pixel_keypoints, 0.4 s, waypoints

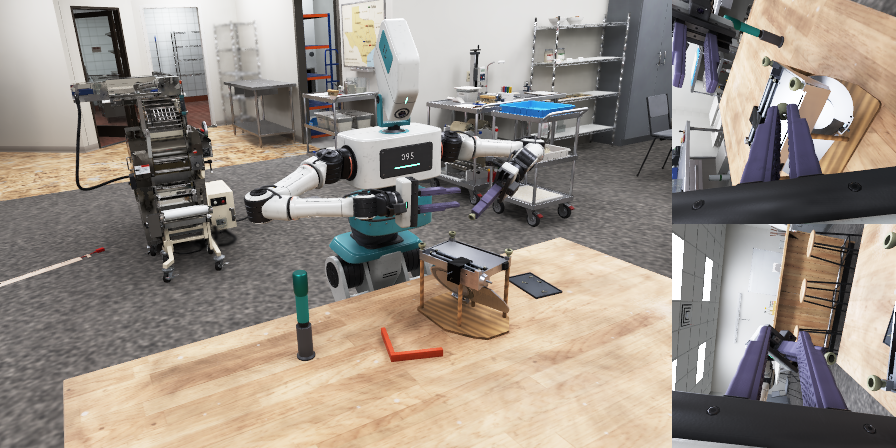R 326 -73 1438, 96 -11 25, 2 95 32, 29. L 415 -35 1543, -68 64 -36, 5 52 85, 8. Base. Camera 768, -5 -94 -34

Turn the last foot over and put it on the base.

R577466501618445500617471501 L659438477633461456633451467 B500500500
